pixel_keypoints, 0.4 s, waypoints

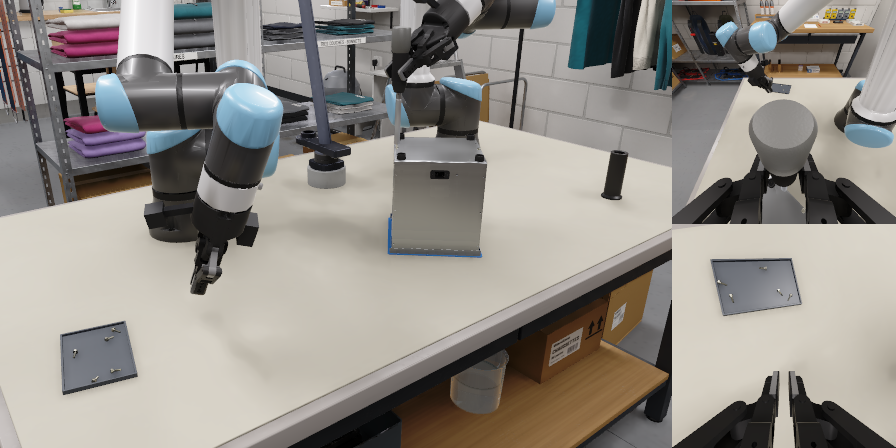R -197 77 876, -34 76 55, -18 -62 76, 10. L 120 -285 1090, -66 72 -22, -59 -31 74, 29. Camera 521, 0 -92 -39

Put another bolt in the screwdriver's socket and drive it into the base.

R281541457295666440290649442 L606199500558262497572266503
